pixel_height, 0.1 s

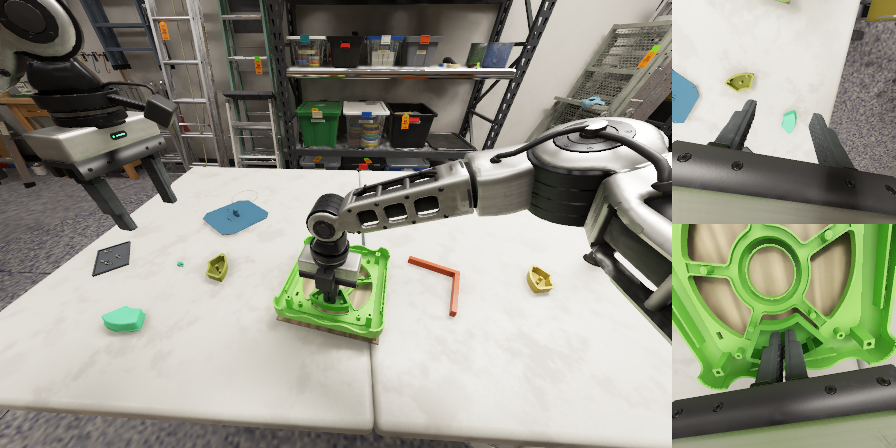R -12 418 285, -1 100 -1, 97 1 -24, 5. L -281 187 280, 0 100 0, -23 0 -97, 62. Base. Head 3 38. Camera 481, 0 61 79, 100 0 0

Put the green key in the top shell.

R330295061500500500495 B500500500
